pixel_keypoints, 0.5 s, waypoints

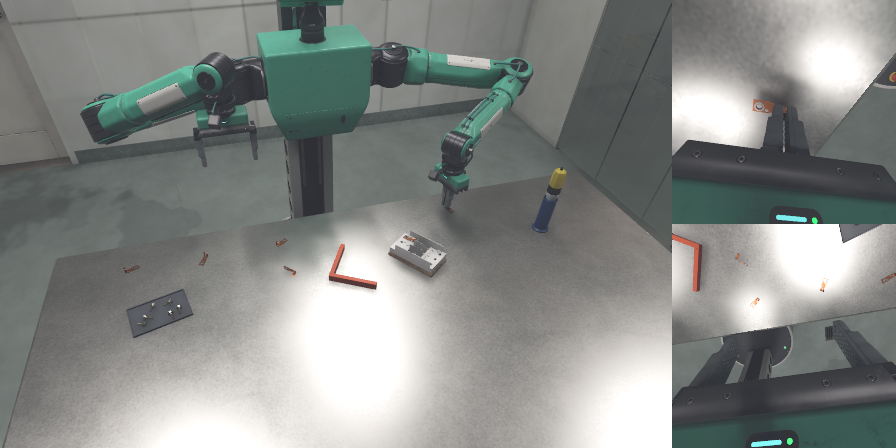R -256 -161 1117, 1 76 65, -97 17 -19, 110. L 353 -70 1483, 1 76 65, -50 -56 66, 4. Base. Camera 943, -1 -76 -65

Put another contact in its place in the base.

R385332500420394500366405500 L605451374594498383604506380 B500500500
